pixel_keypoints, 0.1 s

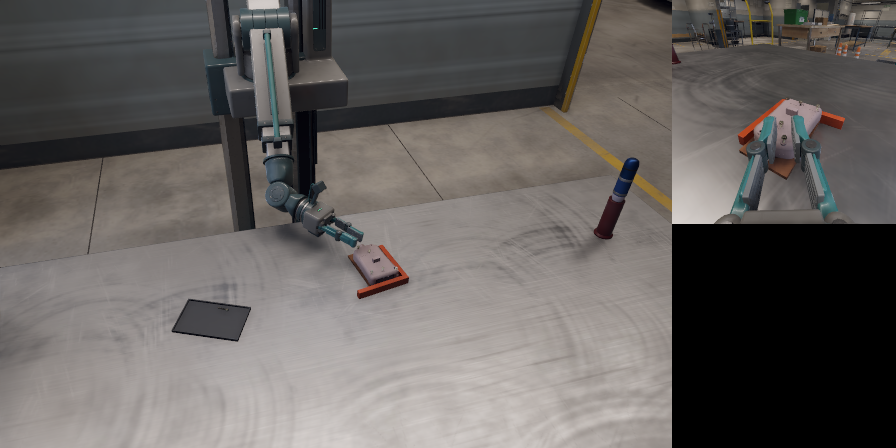R 44 33 1293, 81 46 -37, -57 45 -69, 16. Base. Camera 888, 1 -79 -62

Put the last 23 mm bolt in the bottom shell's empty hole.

R477483496520512497512522496 B500500500
